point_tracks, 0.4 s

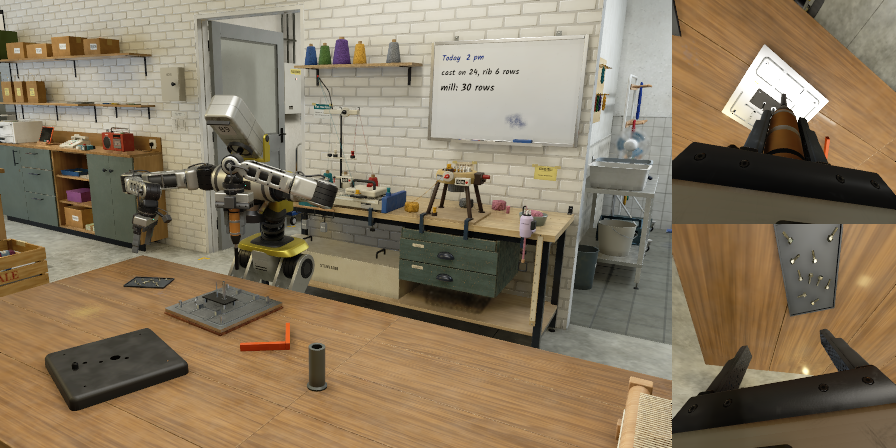R -713 79 1971, -25 93 26, -9 24 -97, 96. L -317 18 1701, 0 97 24, 98 5 -19, 36. Base. Camera 666, 0 -97 -24
0: (146.1, 213.8, 1.941)
1: (147.4, 240.1, 2.027)
2: (133.6, 249.0, 1.915)
10: (233.1, 191.4, 1.672)
11: (243.0, 229.3, 1.696)
12: (226.4, 228.3, 1.706)
base: (0.000, 0.000, 0.000)

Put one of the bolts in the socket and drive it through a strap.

0: (144.0, 216.5, 1.934)
1: (141.2, 243.6, 2.008)
2: (136.9, 252.0, 1.915)
10: (210.1, 182.4, 1.677)
11: (214.9, 220.0, 1.703)
12: (209.0, 219.7, 1.707)
